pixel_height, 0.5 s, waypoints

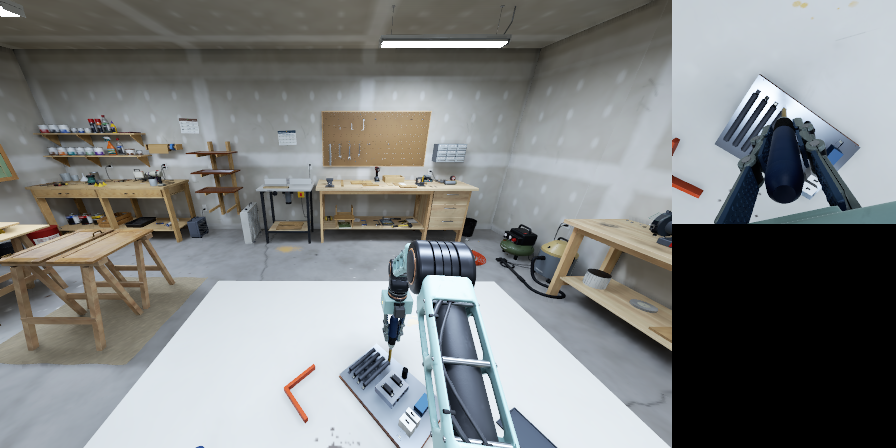R 207 685 612, 0 100 0, 100 0 0, 29. Base. Camera 851, 0 37 93, 100 0 0

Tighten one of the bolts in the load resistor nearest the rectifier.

R392334166500500500486 B500500500
